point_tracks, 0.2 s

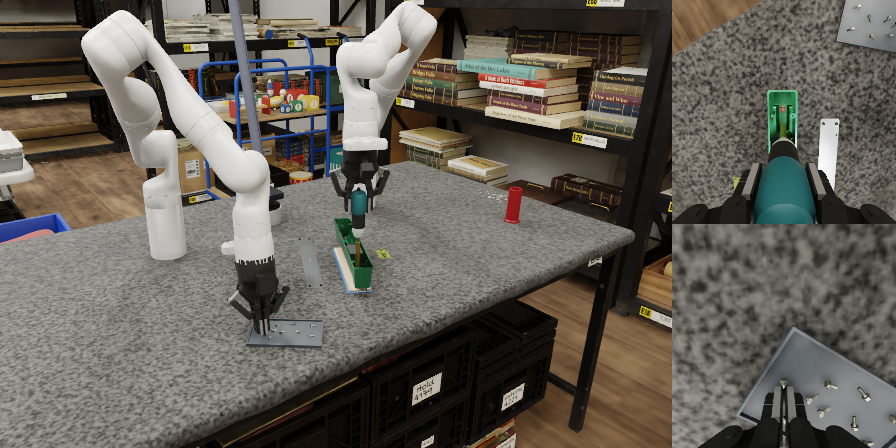R -149 199 1114, 5 96 28, 87 -18 46, 2. L 51 -47 1247, -1 93 37, -99 5 -13, 37. Camera 628, 1 -93 -37
0: (255.2, 266.0, 1.080)
1: (255.6, 323.4, 1.109)
2: (265.7, 320.5, 1.119)
10: (358.8, 149.8, 1.202)
11: (345.2, 202.4, 1.243)
12: (370.0, 201.4, 1.251)

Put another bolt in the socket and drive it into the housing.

0: (255.3, 267.2, 1.081)
1: (256.3, 324.3, 1.111)
2: (265.5, 321.6, 1.120)
10: (358.9, 148.9, 1.201)
11: (347.5, 201.6, 1.242)
12: (368.1, 200.7, 1.249)
